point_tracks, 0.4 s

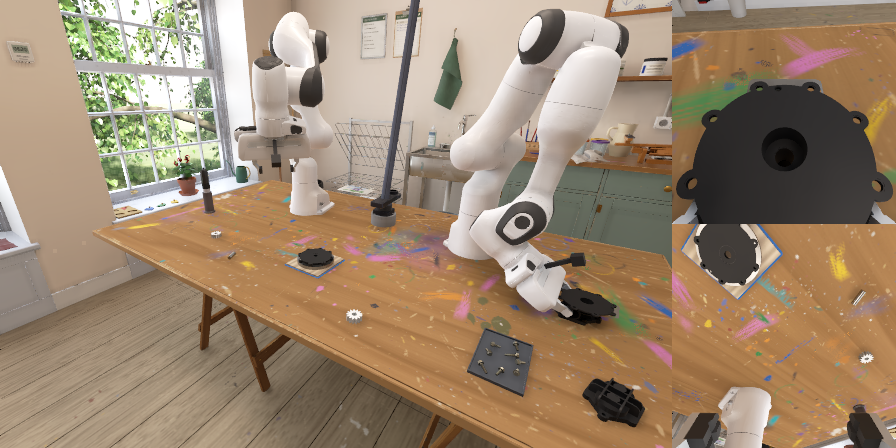R -173 -161 938, -4 81 58, -98 8 -18, 80. L 558 188 777, 65 70 -30, -64 29 -71, 70. Camera 1252, 0 -93 -37
0: (272.4, 126.7, 0.869)
1: (292.7, 166.6, 0.947)
2: (257.8, 168.3, 0.930)
10: (525.8, 264.5, 0.813)
11: (564.9, 310.2, 0.745)
12: (569.5, 293.0, 0.809)

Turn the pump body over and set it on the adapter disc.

0: (278.5, 113.4, 0.883)
1: (305.3, 153.1, 0.937)
2: (271.2, 160.5, 0.920)
10: (522.6, 244.6, 0.785)
11: (560.7, 290.7, 0.727)
12: (564.6, 275.8, 0.784)
